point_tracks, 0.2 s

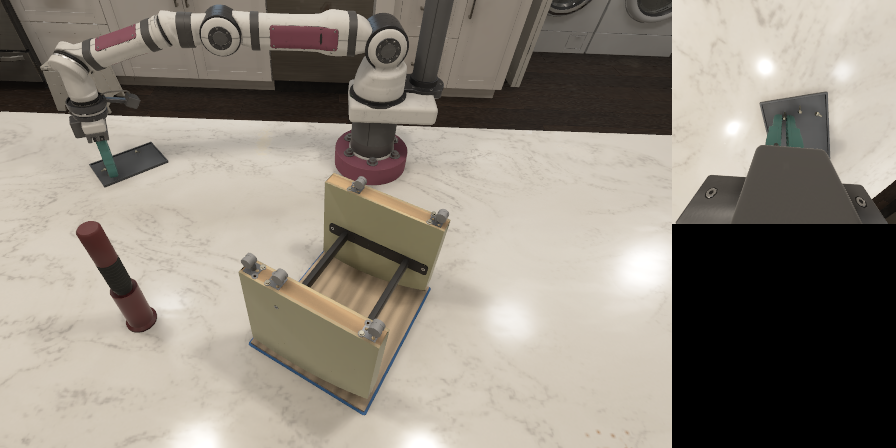R -501 -122 916, -8 71 70, -43 -66 62, 6. Camera 610, 4 -69 -72
0: (93.2, 121.4, 0.832)
1: (111.7, 172.0, 0.908)
2: (110.6, 165.4, 0.924)

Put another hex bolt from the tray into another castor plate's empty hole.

0: (92.6, 120.1, 0.830)
1: (111.1, 170.2, 0.908)
2: (110.2, 165.1, 0.920)
